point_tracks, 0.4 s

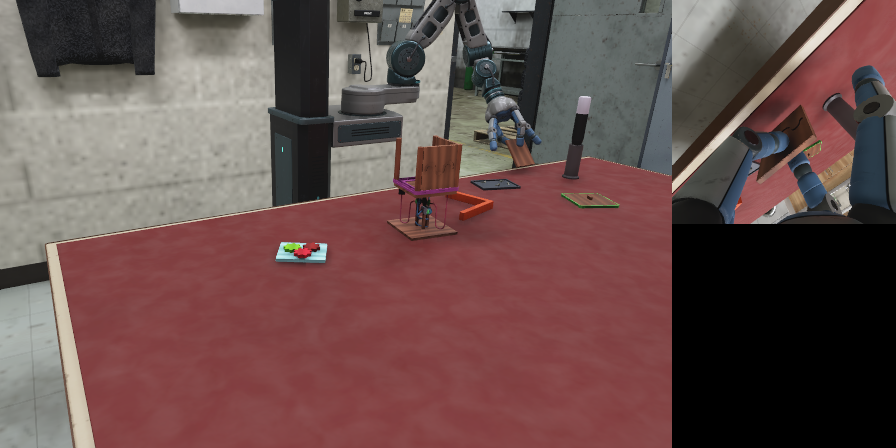R 565 -252 1620, 32 92 -24, 40 -36 -84, 0, tips 0 -6 157, 101 0 154, 0 13 158, -99 0 155. Base. Camera 1169, 2 -93 -36
0: (499.8, 109.9, 1.649)
1: (512.6, 144.4, 1.629)
2: (517.1, 141.3, 1.612)
3: (0.000, -0.006, 0.157)
4: (0.101, 0.000, 0.154)
5: (0.000, 0.013, 0.158)
6: (-0.099, 0.000, 0.155)
base: (0.000, 0.000, 0.000)

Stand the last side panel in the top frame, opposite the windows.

0: (500.0, 108.7, 1.648)
1: (512.8, 143.2, 1.627)
2: (517.2, 140.1, 1.610)
3: (0.000, 0.009, 0.148)
4: (0.098, 0.000, 0.156)
5: (0.000, -0.009, 0.144)
6: (-0.097, 0.000, 0.156)
